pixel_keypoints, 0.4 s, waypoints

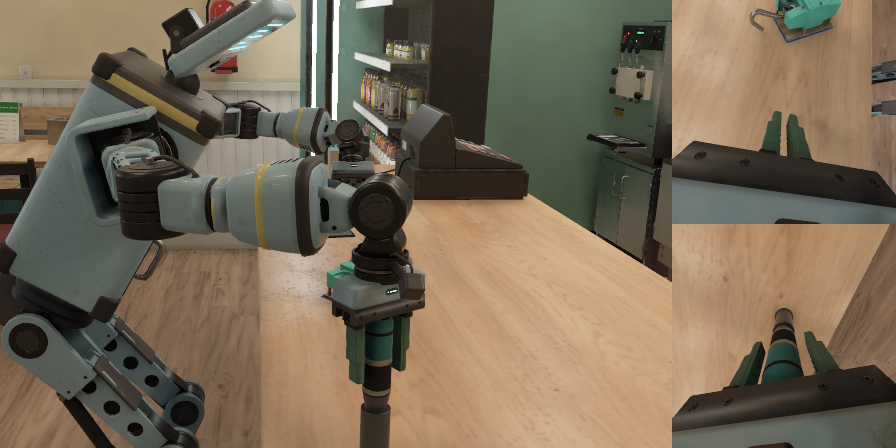R 53 180 954, -1 97 24, -82 13 -56, 56. L 47 -45 1951, 4 92 -38, -100 0 -10, 9. Base. Camera 578, 2 -97 -26

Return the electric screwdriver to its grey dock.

R542567498564693498517714498 L515411500505473499530473501
